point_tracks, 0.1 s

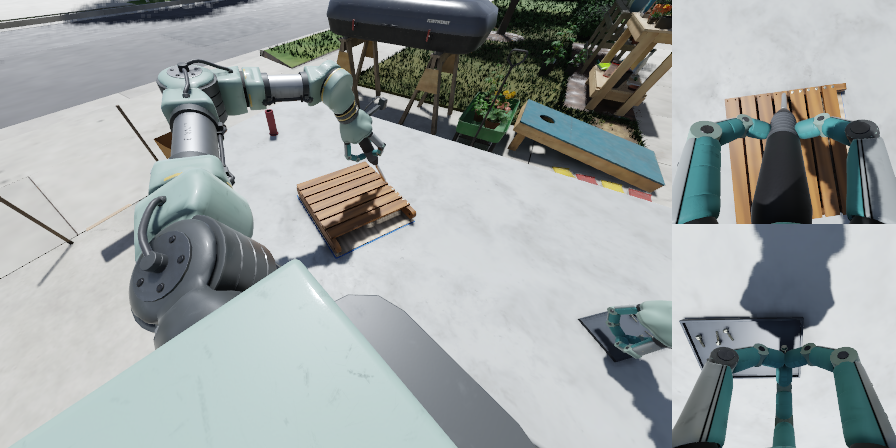R 644 260 509, 0 63 77, -95 -25 21, 0, tips 0 -7 132, 7 4 132, -7 4 133. L 105 -218 690, 48 40 78, 71 35 -62, 27, tips 0 22 132, 18 -13 133, -18 -10 132. Base. Head 50 50. Camera 1351, 0 -63 -77
0: (681.6, 322.2, 0.416)
1: (623.8, 339.1, 0.507)
2: (613.2, 336.0, 0.511)
3: (0.000, -0.007, 0.132)
4: (0.007, 0.004, 0.132)
5: (-0.007, 0.004, 0.133)
10: (352.7, 123.2, 0.597)
11: (375.4, 153.6, 0.676)
12: (363.0, 151.2, 0.705)
13: (0.000, 0.022, 0.132)
14: (0.018, -0.013, 0.133)
15: (-0.018, -0.010, 0.132)
base: (0.000, 0.000, 0.000)
head: (0.874, 0.881)

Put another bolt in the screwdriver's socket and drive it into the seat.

0: (681.7, 322.2, 0.416)
1: (623.9, 339.1, 0.507)
2: (613.2, 336.0, 0.511)
3: (0.000, -0.005, 0.130)
4: (0.002, 0.001, 0.128)
5: (-0.002, 0.001, 0.129)
10: (352.8, 122.8, 0.596)
11: (373.3, 153.0, 0.680)
12: (364.9, 151.3, 0.700)
13: (0.001, 0.006, 0.122)
14: (-0.002, 0.003, 0.114)
15: (-0.003, -0.001, 0.122)
head: (0.872, 0.881)
